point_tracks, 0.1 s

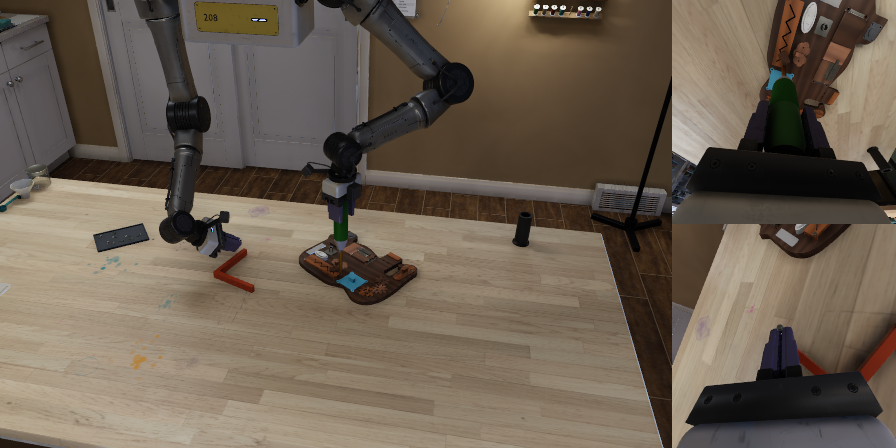R -281 56 1702, 75 27 60, 25 73 -64, 2. L 14 -28 1560, -1 84 54, 64 -41 65, 37. Base. Camera 1780, 0 -85 -53
0: (194.7, 231.7, 1.630)
1: (232.7, 240.3, 1.709)
2: (233.9, 246.1, 1.695)
10: (341.3, 169.7, 1.495)
11: (347.6, 207.4, 1.578)
12: (333.3, 216.3, 1.542)
base: (0.000, 0.000, 0.000)

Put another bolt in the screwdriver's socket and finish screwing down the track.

0: (211.3, 237.9, 1.624)
1: (249.8, 245.6, 1.699)
2: (251.2, 250.7, 1.686)
10: (341.3, 170.4, 1.497)
11: (343.2, 210.9, 1.568)
12: (338.2, 214.0, 1.556)
